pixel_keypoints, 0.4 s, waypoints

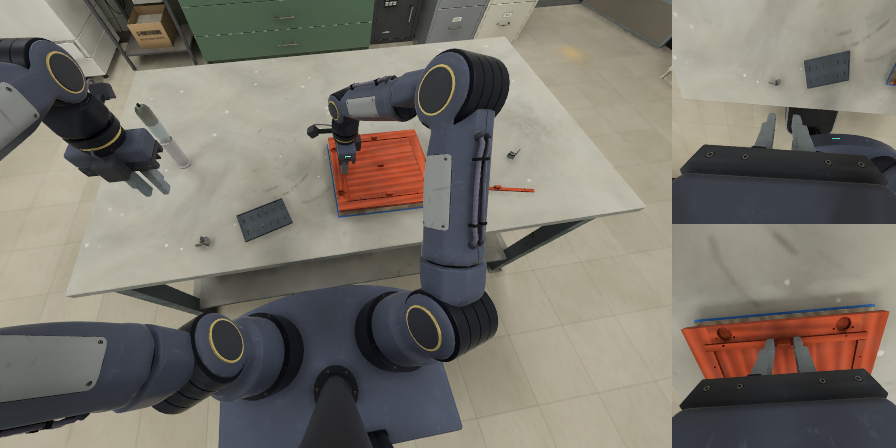R 24 -183 805, 0 45 89, -13 -88 45, 27. L -350 -69 493, 0 46 89, 99 -14 7, 23. Base. Camera 689, 0 -46 -89

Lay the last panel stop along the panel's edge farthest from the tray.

R509351442509407449505389450 L270376500 B500500500
